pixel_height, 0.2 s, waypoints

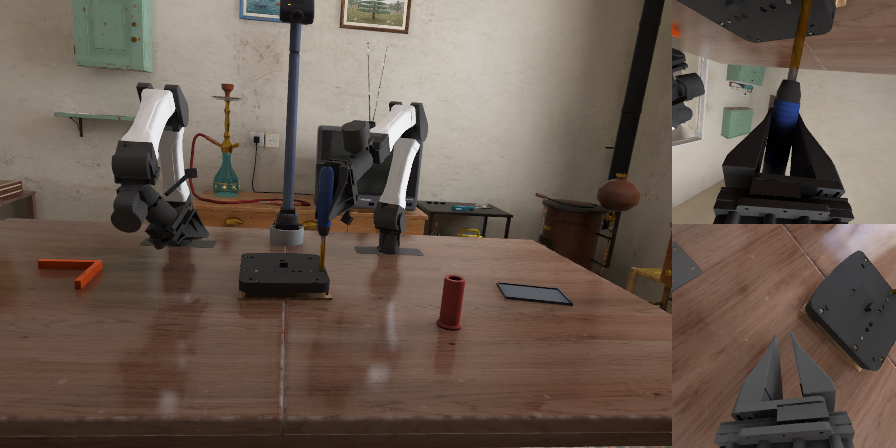R -296 299 1067, 55 75 37, 81 -38 -44, 18. L -10 219 992, -46 39 -79, 86 0 -50, 30. Camera 386, 2 23 97, 100 -7 0

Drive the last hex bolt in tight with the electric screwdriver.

R201233088500500500500 L323215167500501500490
